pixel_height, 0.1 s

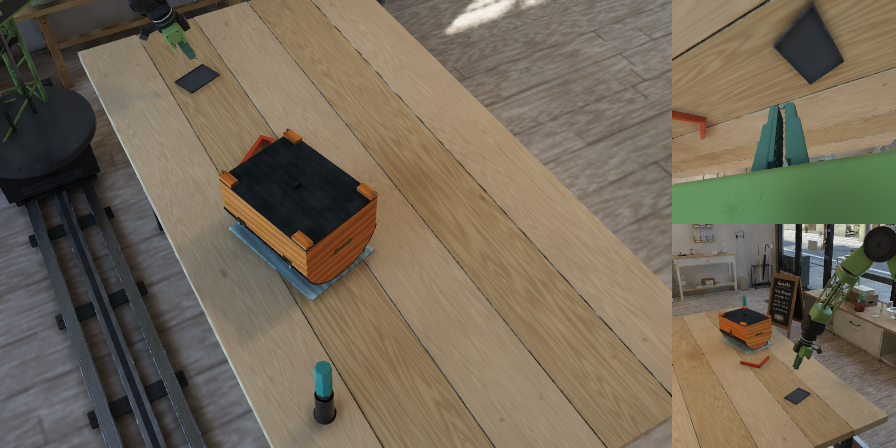R -418 1245 1641, 35 93 8, -33 4 94, 6. Base. Camera 1368, -1 77 63, 100 1 0

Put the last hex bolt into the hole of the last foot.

R192053140496497508494
